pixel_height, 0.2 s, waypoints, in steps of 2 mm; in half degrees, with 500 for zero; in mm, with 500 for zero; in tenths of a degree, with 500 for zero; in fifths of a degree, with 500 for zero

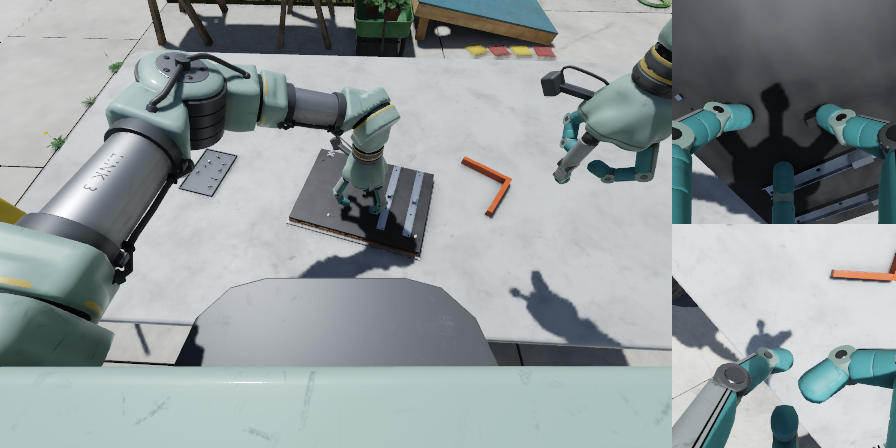R 343 338 289, 0 100 0, 90 0 43, 10, tips 0 0 147, 17 10 108, -17 10 109. L 60 563 411, 0 100 1, 30 -1 95, 56, tips 0 36 146, 31 -18 146, -31 -18 146. Base. Head 0 59. Camera 1366, 0 86 52, 100 0 0

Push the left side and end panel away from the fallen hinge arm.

R565174514500500500501t500499501i500500500m500500500 L359203399498501500487t500491498i500500500m500500500 B500499500
